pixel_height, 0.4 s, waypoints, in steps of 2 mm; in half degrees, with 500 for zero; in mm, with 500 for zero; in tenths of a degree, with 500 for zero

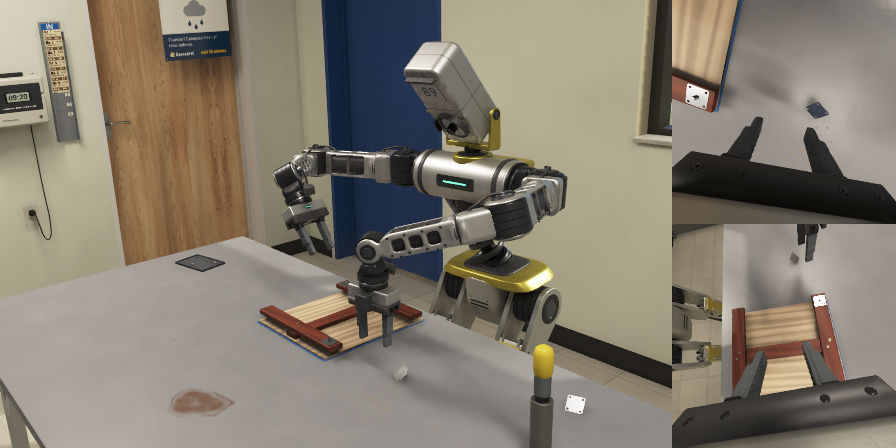R -68 564 1692, 38 82 -43, -75 0 -66, 50. L 52 681 1399, 0 100 0, 73 1 -68, 58. Base. Camera 1529, -1 29 96, 100 5 0

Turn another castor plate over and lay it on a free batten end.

R320246482500500500500 L393348416499565500499 B500500500
